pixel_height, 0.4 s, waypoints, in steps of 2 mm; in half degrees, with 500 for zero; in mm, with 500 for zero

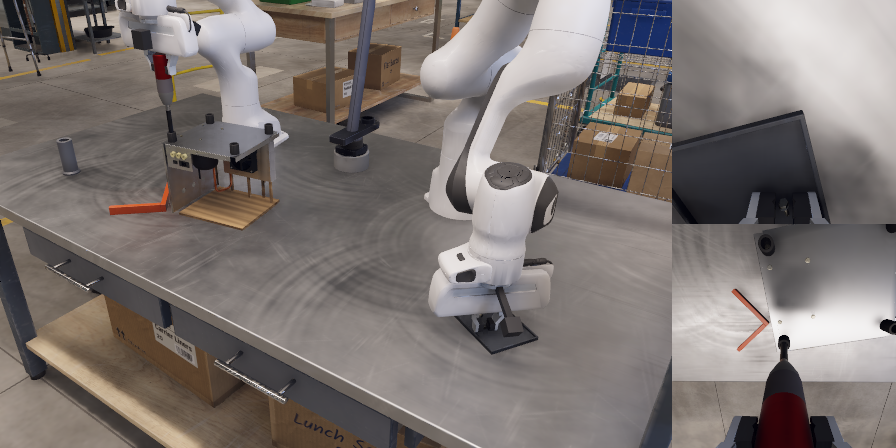R -367 296 1234, 0 100 0, 81 0 -58, 34. L 256 632 795, 0 100 0, -99 0 -13, 11. Camera 1408, 0 48 88, 100 0 0

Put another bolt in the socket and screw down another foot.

R162066555500500500466 L482318389500501500500
